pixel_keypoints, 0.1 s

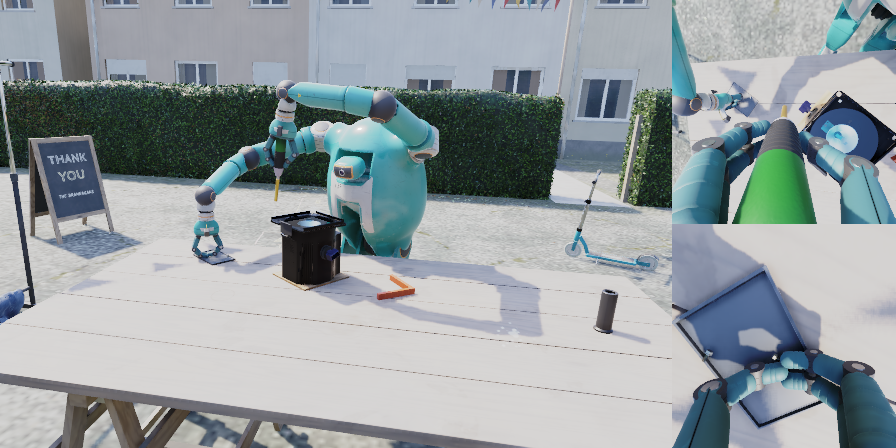R -477 125 1737, -3 97 26, -95 5 -32, 0, tips 0 -5 128, 12 5 129, -12 4 130. L -188 -206 1561, -16 88 45, 95 26 -16, 26, tips 0 22 145, 12 -22 146, -12 -21 146. Base. Camera 587, 3 -97 -26

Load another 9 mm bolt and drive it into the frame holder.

R370501500375547501367548499t500501499i500499500m500499499 L447355500448408501439405499t500480492i500516495m500515494 B500500500
